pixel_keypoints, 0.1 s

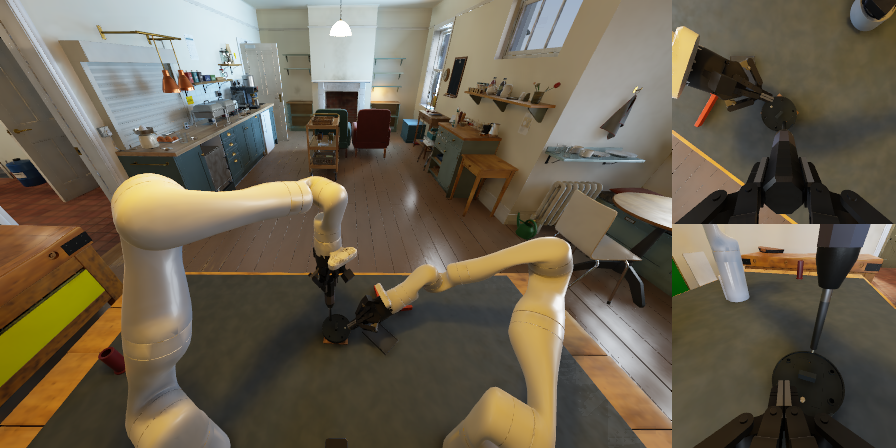R 66 358 800, -82 56 12, -26 -55 79, 0. L -21 184 704, 1 82 58, -76 38 -53, 32. Camera 843, 0 -82 -58

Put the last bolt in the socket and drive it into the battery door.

R545622500518651500516644500 L488548514484595517495584509
